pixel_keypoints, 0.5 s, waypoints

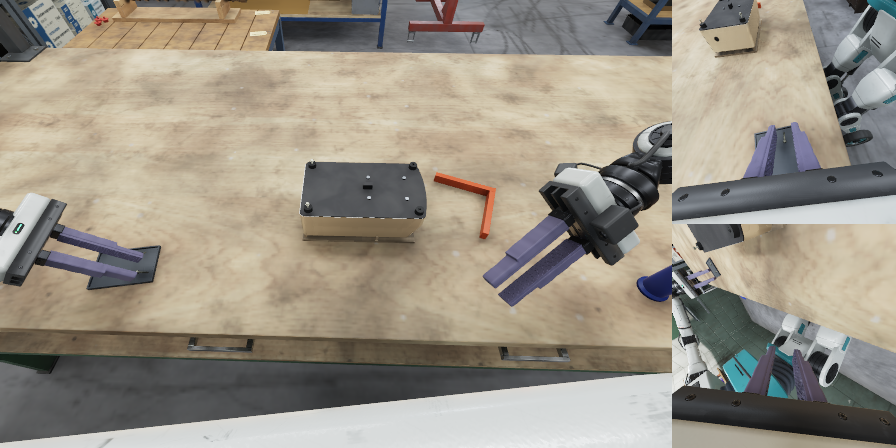R 231 86 417, -72 68 14, 68 67 28, 30. L -366 74 539, 70 38 61, 5 82 -57, 26. Base. Head -5 55. Camera 1280, 0 -58 -82

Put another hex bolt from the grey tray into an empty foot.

L210527505292573512298549497 B500500500
